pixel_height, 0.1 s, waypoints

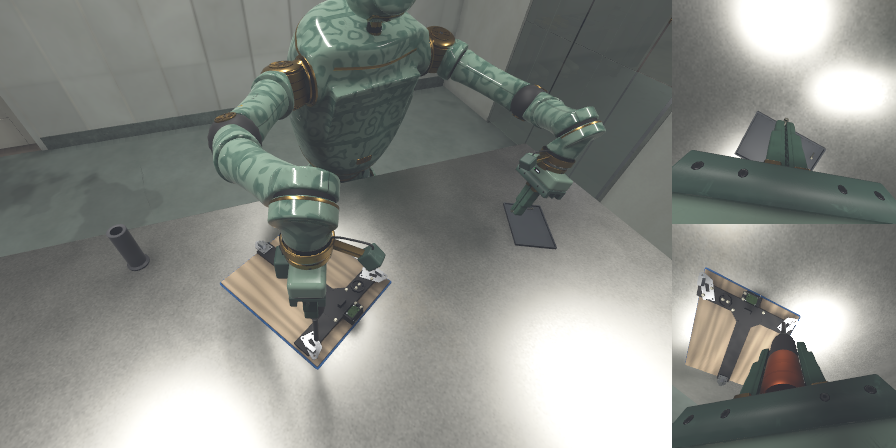R -37 469 275, -1 100 0, 0 0 -100, 35. L 439 570 578, -22 97 -11, -16 8 98, 2. Base. Camera 643, 0 73 68, 100 0 0

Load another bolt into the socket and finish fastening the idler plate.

R311300169501500500490 L482192089493473528499 B500500501
